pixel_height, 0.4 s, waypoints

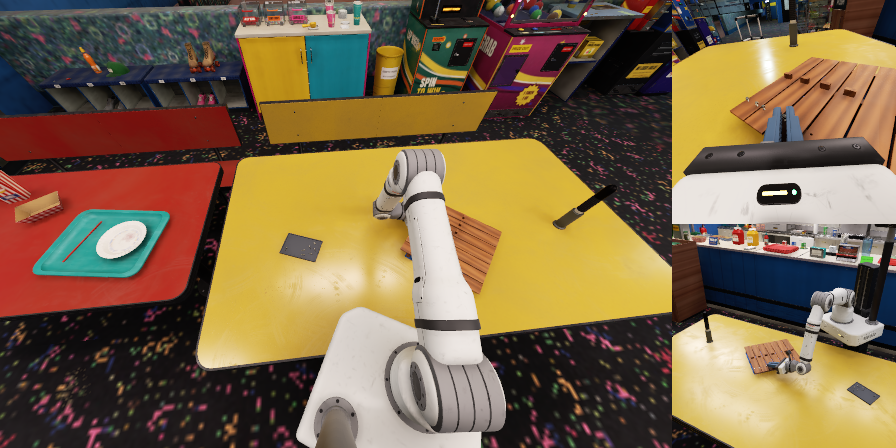R 393 738 563, 96 27 8, 7 2 -100, 6. Base. Head 22 55. Camera 785, 0 82 57, 100 0 0

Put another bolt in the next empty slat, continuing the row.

R430214045499501499494 B500500500 E500500
